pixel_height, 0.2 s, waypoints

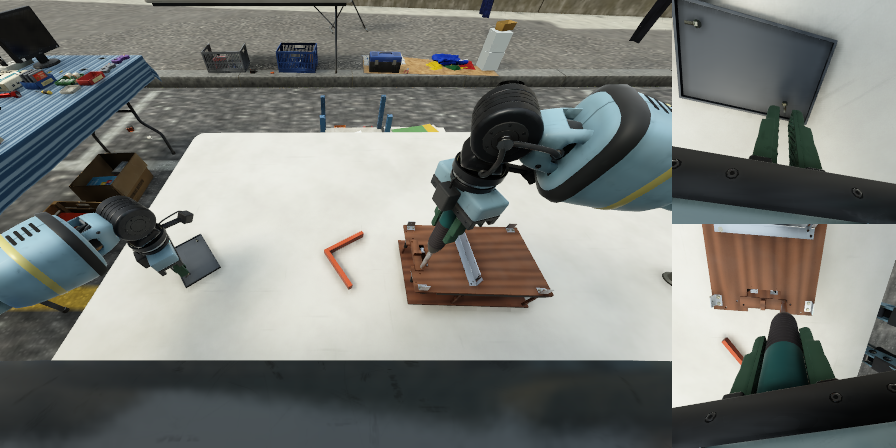R 204 361 274, 1 100 0, 27 0 -96, 33. L -403 564 296, 0 100 0, 65 0 -76, 11. Base. Camera 604, 0 78 62, 100 0 0

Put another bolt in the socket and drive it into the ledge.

R443227243500500500467 L180268040500500500501
